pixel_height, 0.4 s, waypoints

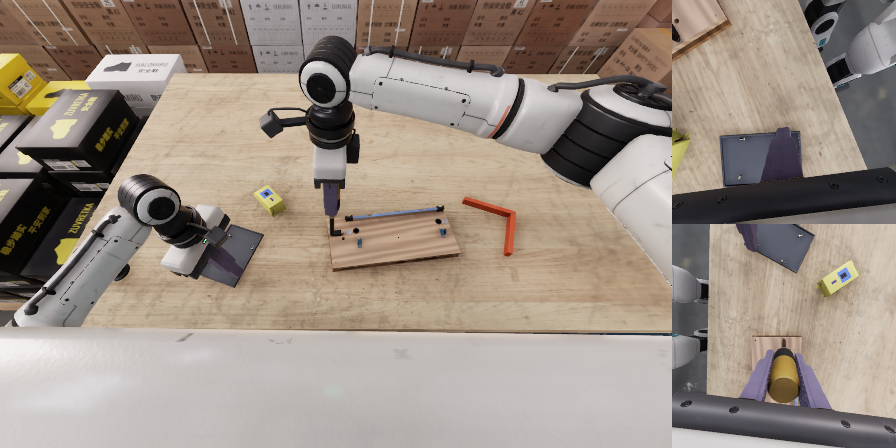R -10 436 319, -1 100 0, 1 0 100, 34. L -227 564 217, 17 98 -5, -25 0 -97, 0. Base. Camera 600, 0 86 52, 100 0 0

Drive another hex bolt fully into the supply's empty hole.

R330202158500500499490 L234270035500500500502 B500500500
